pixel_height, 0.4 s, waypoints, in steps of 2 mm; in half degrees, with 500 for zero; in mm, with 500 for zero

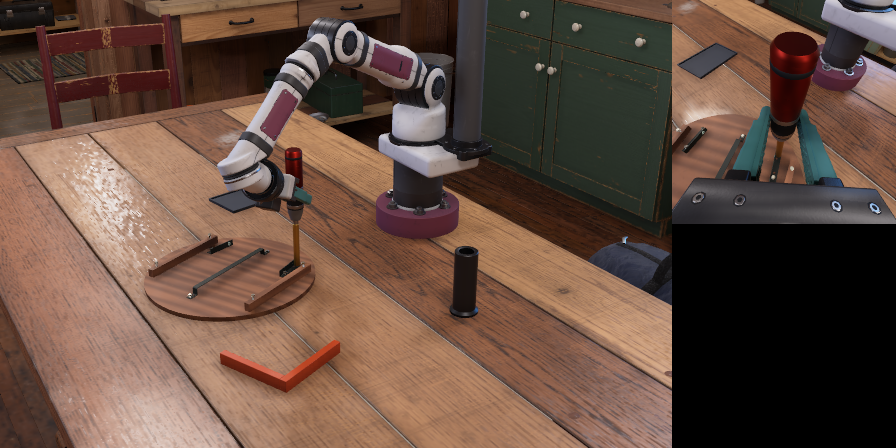R -83 604 1444, 29 52 80, 94 1 -35, 30. Camera 1509, -1 41 91, 100 2 0

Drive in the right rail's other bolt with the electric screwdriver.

R295197452500500500470
